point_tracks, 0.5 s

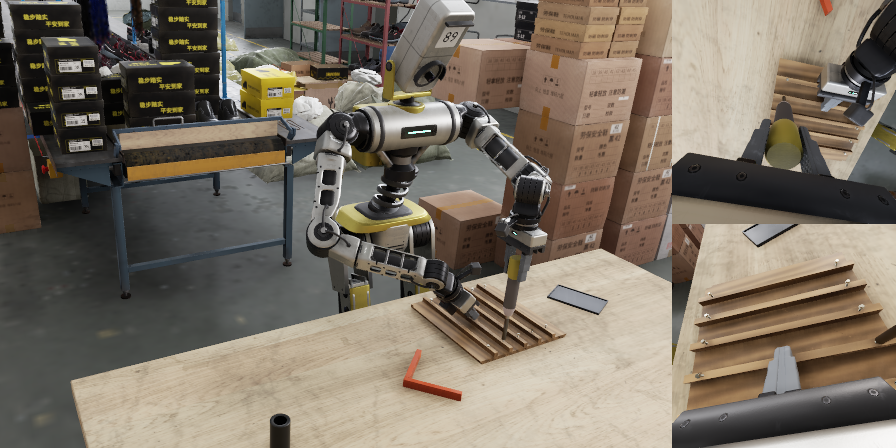R 362 238 1673, 58 55 60, 49 36 -80, 0. L 427 115 1509, -5 92 40, -45 -37 81, 36. Base. Camera 897, 5 -92 -39
0: (450.9, 291.0, 1.601)
1: (469.7, 311.3, 1.681)
2: (474.7, 314.9, 1.665)
10: (522.4, 225.2, 1.461)
11: (506.3, 266.3, 1.531)
12: (522.3, 276.5, 1.486)
base: (0.000, 0.000, 0.000)

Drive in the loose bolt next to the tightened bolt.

0: (450.9, 292.4, 1.603)
1: (469.4, 312.8, 1.683)
2: (474.4, 316.4, 1.667)
10: (522.4, 228.0, 1.463)
11: (511.1, 272.1, 1.519)
12: (516.8, 275.8, 1.503)
